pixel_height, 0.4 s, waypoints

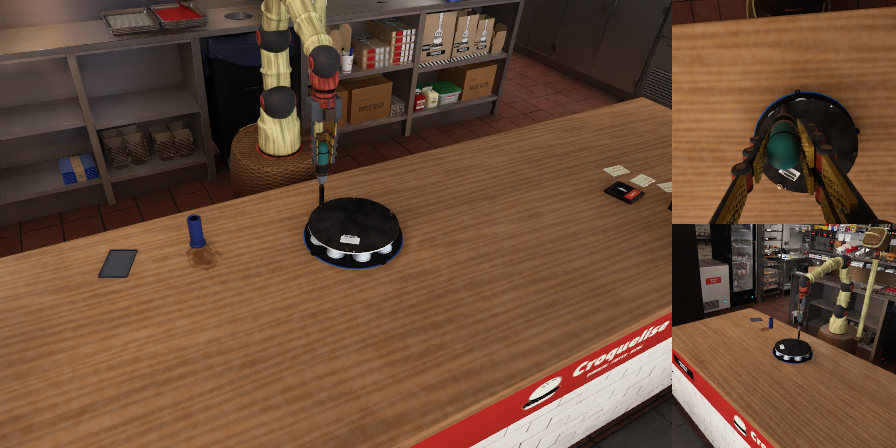R -14 753 1312, -1 100 -1, 90 1 44, 35. Base. Camera 988, 2 61 79, 100 -3 0

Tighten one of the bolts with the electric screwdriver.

R323155232500500499465 B500500500
